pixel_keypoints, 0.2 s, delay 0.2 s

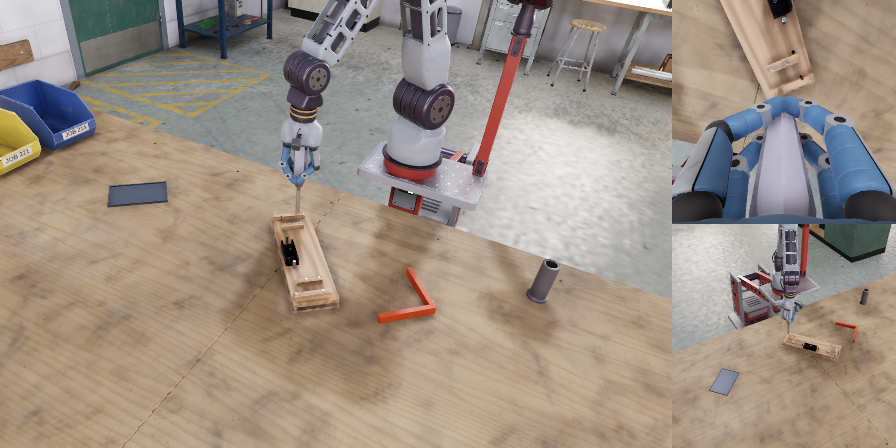R -91 -118 1171, -12 79 60, -99 -14 -1, 0, tips 20 -5 142, 18 4 146, -18 2 145, -18 -7 146. Base. Camera 764, 9 -80 -59

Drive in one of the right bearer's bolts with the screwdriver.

R465359501466427501457425501t498518489i500464473m500465472r500539473 B500500500
